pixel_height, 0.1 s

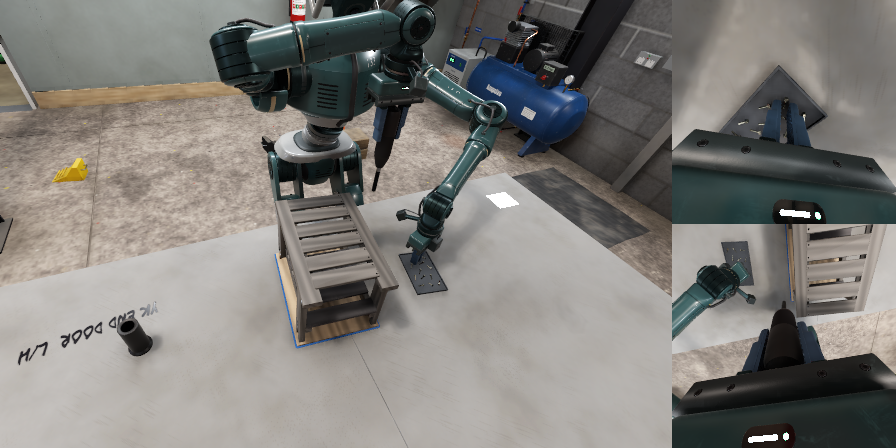R 144 324 636, 0 100 0, -91 0 -42, 37. L 319 718 629, 1 100 0, 71 -1 70, 10. Base. Camera 735, 7 69 72, 99 -10 0

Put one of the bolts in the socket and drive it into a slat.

R386132413500500500464 L415258015 B500500500
